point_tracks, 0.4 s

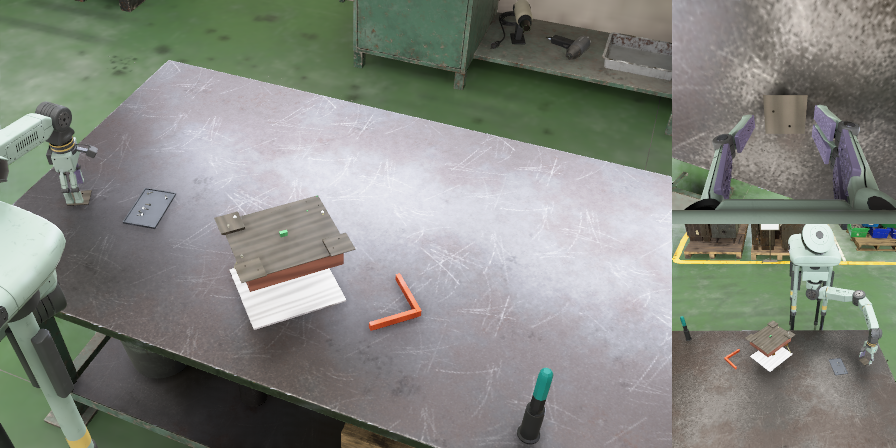R -729 -100 2163, 1 73 69, 7 69 -72, 74. Base. Camera 1448, -1 -73 -69
0: (64.8, 153.8, 2.081)
1: (78.6, 176.7, 2.197)
2: (72.7, 198.5, 2.129)
base: (0.000, 0.000, 0.000)

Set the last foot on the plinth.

0: (66.7, 159.9, 2.094)
1: (80.3, 182.3, 2.210)
2: (74.6, 204.1, 2.142)
